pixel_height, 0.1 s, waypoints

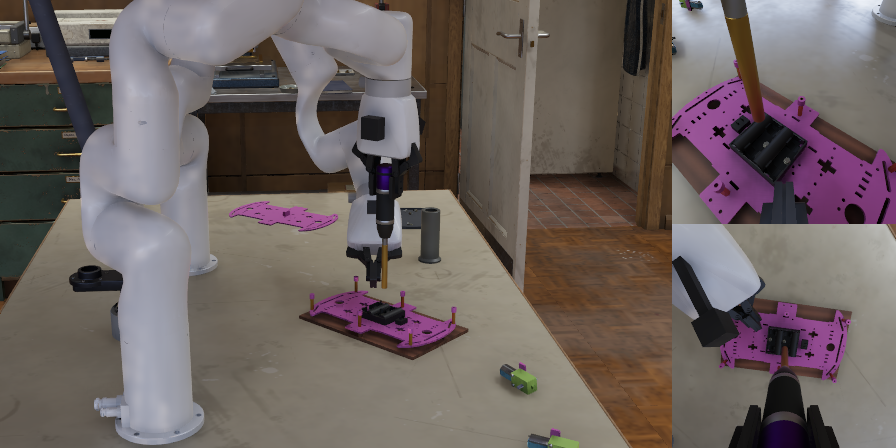R 83 447 1641, -1 100 0, 82 1 -57, 31. L 66 639 1718, -5 64 -77, -100 0 6, 0. Camera 709, 0 30 95, 100 0 0

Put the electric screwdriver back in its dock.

R389178265500541500488 L382241120480499501540
